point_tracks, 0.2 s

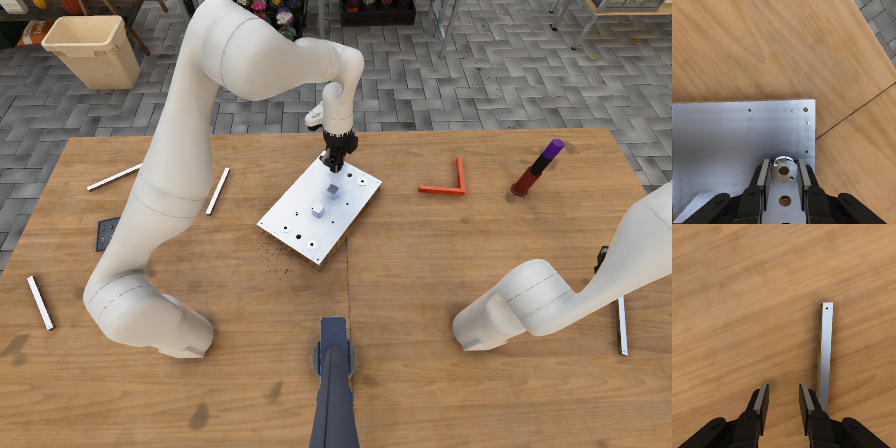R 666 114 795, 0 49 87, 94 29 -17, 32. L 4 -177 941, 0 49 87, 59 -70 40, 27. Camera 808, 0 -49 -87
0: (652.2, 249.4, 0.690)
1: (599.1, 266.8, 0.799)
2: (622.3, 273.6, 0.790)
10: (336.6, 130.5, 0.837)
11: (341.0, 156.2, 0.951)
12: (331.4, 166.5, 0.932)

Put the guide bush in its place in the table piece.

10: (336.6, 131.9, 0.841)
11: (338.3, 160.3, 0.950)
12: (334.2, 164.6, 0.942)
